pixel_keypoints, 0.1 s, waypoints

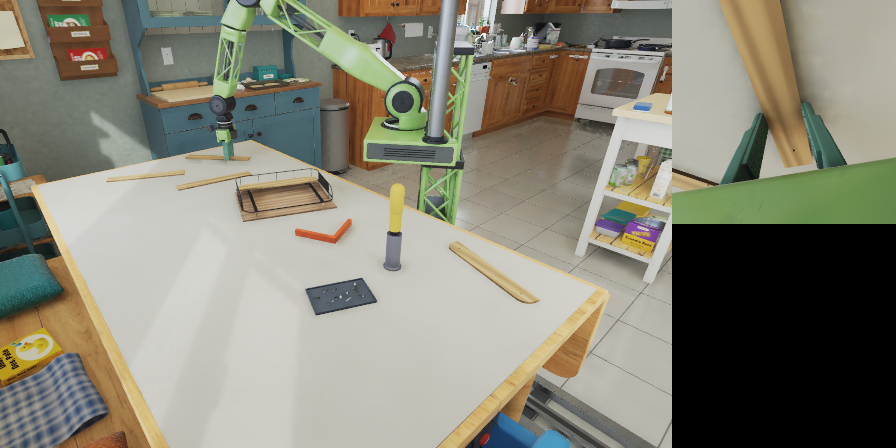R -485 -301 1851, 0 88 47, 12 -46 88, 44. Base. Camera 600, -1 -89 -47

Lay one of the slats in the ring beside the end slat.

R389352493391395496395389490 B500500500
